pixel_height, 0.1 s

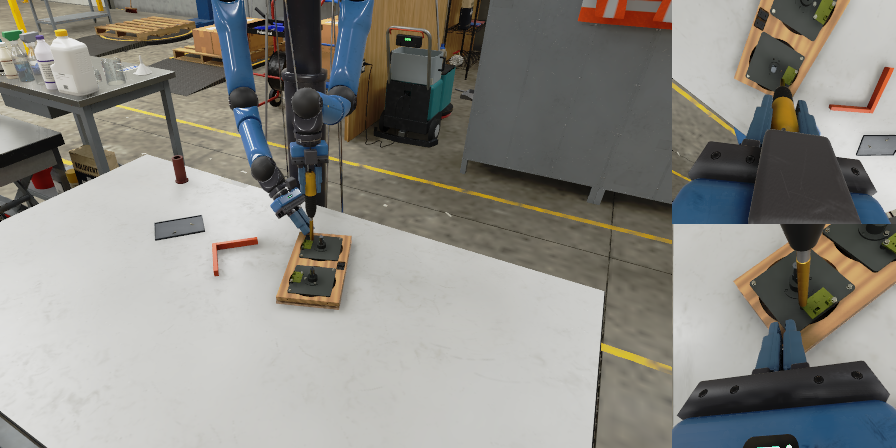R -81 750 1103, 59 66 -46, -61 0 -80, 7. L -65 583 1055, 2 99 -15, -99 0 -17, 31. Base. Camera 791, 0 55 83, 100 -1 0

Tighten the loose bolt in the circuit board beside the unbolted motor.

R307229037501500501501 L309188207501500499469 B500500500
